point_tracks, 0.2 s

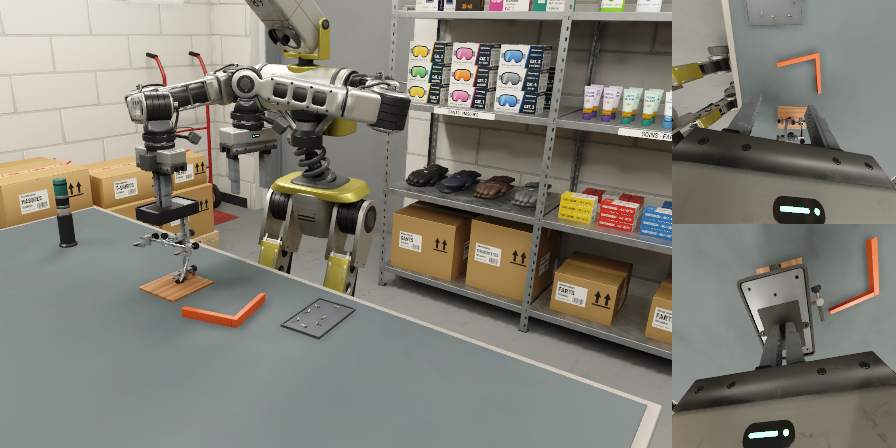R -383 -51 1283, -2 95 33, 84 20 -51, 8. L -179 -81 1200, -2 94 33, -72 22 -66, 62. Base. Camera 595, 2 -94 -33
0: (159.0, 146.8, 1.244)
1: (158.9, 198.9, 1.291)
2: (167.4, 201.1, 1.276)
10: (247.3, 126.4, 1.161)
11: (232.7, 187.3, 1.173)
12: (264.6, 180.6, 1.227)
base: (0.000, 0.000, 0.000)

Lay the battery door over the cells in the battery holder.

0: (159.0, 146.9, 1.244)
1: (157.3, 198.6, 1.293)
2: (169.0, 201.6, 1.274)
10: (247.3, 126.4, 1.161)
11: (232.7, 187.4, 1.173)
12: (264.5, 180.7, 1.227)
